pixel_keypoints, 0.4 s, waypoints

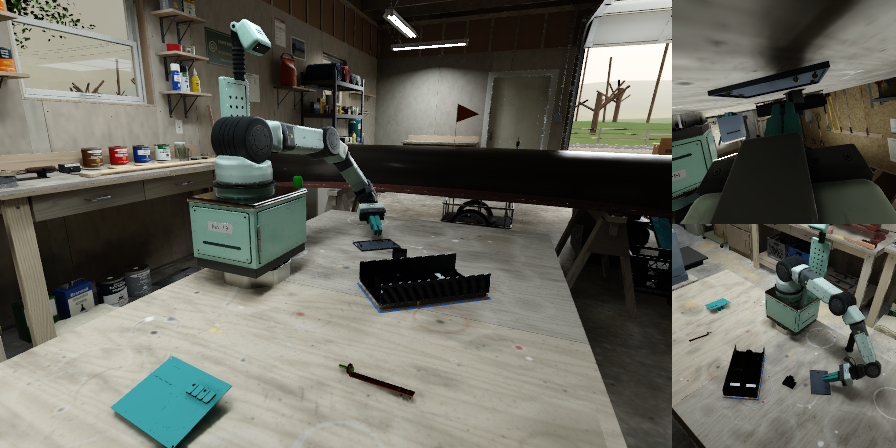R 151 23 1334, 16 71 -69, 98 -6 17, 6. Camera 418, 1 -97 -26

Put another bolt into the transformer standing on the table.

R536454452542495467546494464
